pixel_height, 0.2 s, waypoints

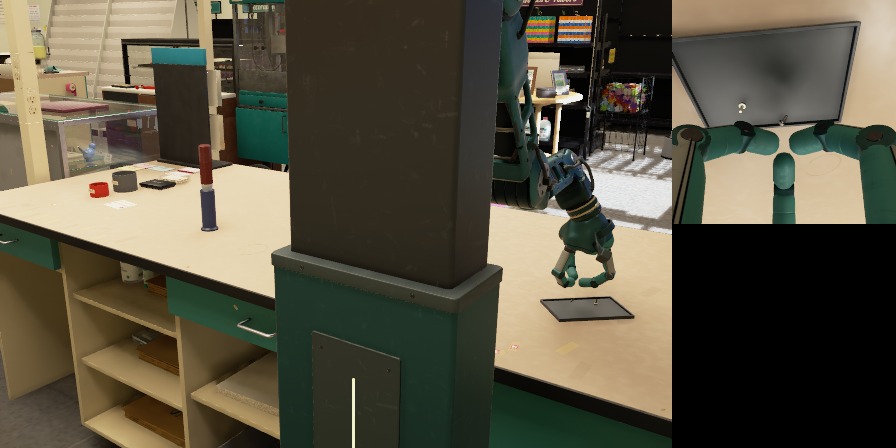R 472 502 1256, -4 98 21, -87 -13 47, 11, tips 0 -14 136, 12 7 136, -12 7 136. Base. Camera 543, 0 28 96, 100 1 0

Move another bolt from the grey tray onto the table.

R573285037504516504501t500500500i500500500m499500500 B500500500
